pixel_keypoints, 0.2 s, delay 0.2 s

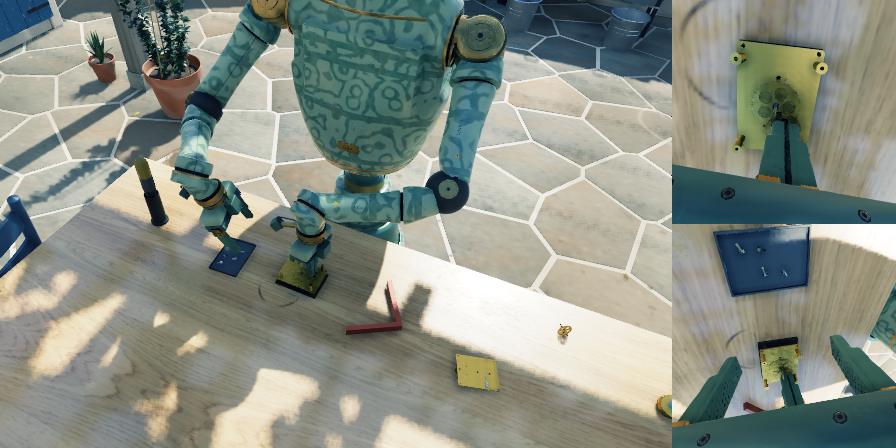R -226 16 1150, 35 59 72, 19 -80 57, 90. L -61 111 1189, -3 69 72, 52 -61 60, 2. Base. Camera 983, 3 -69 -72

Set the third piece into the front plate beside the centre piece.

R379462500 L474517500478559503471572497
